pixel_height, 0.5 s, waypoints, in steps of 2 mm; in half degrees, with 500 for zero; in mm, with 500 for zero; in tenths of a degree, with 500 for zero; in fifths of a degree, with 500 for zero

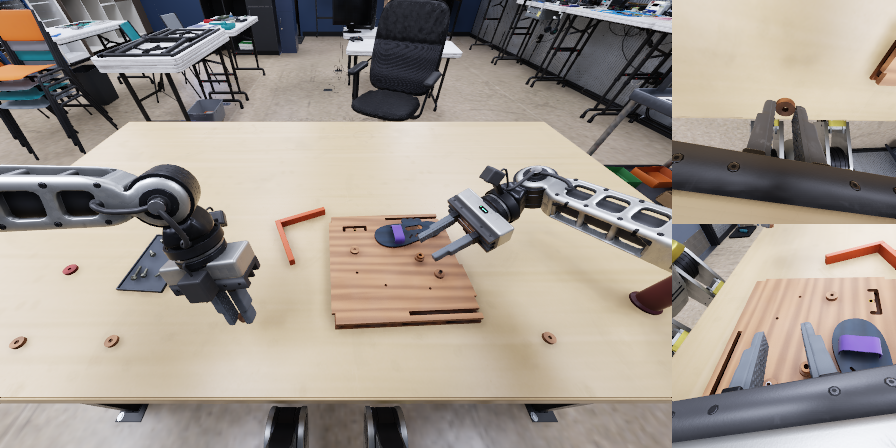R 183 363 284, -85 44 -30, -35 -4 94, 36. L -151 373 154, 21 93 -29, 97 -22 -1, 19. Base. Head 0 47. Camera 1214, 0 73 68, 100 0 0

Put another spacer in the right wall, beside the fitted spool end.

R413256444489539539500 L320265453498499433494 B500500500
